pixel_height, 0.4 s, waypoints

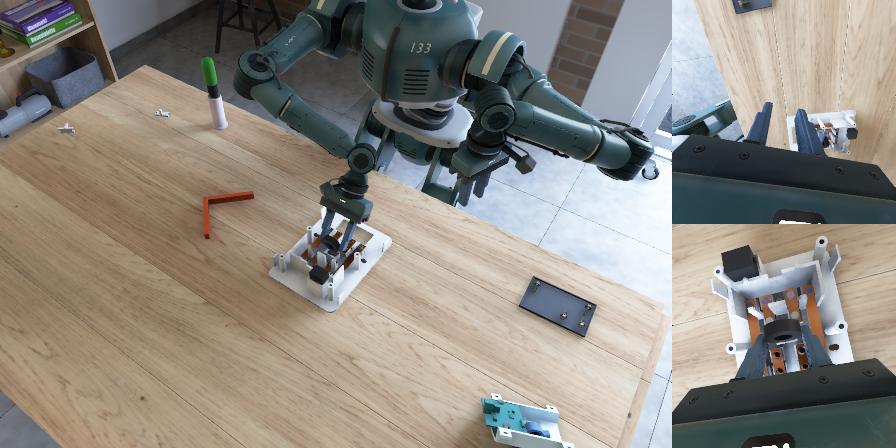R -4 969 811, -31 85 -43, -81 0 58, 45. L 271 760 755, 0 100 0, -82 0 -57, 31. Base. Camera 1027, 0 75 66, 100 0 0

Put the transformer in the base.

R333242048500500501490 L470194267
